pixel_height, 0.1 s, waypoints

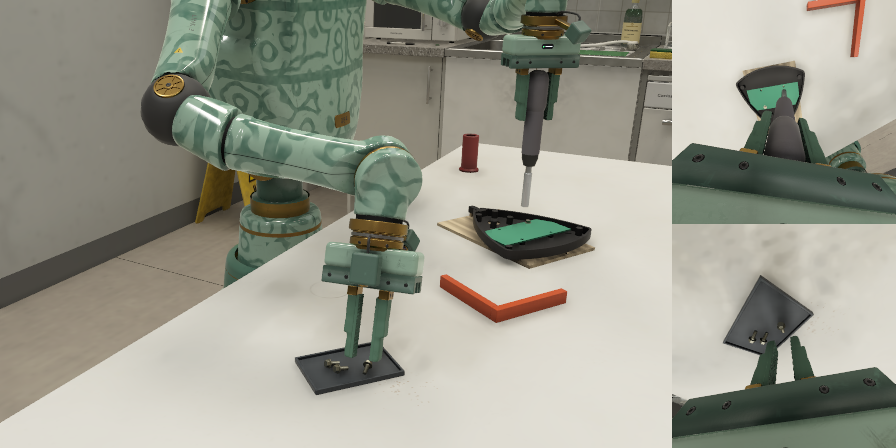R 33 417 710, -12 93 -35, 94 0 -33, 19. L 322 212 1107, 0 100 0, -99 0 -13, 35. Base. Camera 455, 0 34 94, 100 0 0

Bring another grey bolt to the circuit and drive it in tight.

R364351034500500500500 L533111244500500499490 B500500500
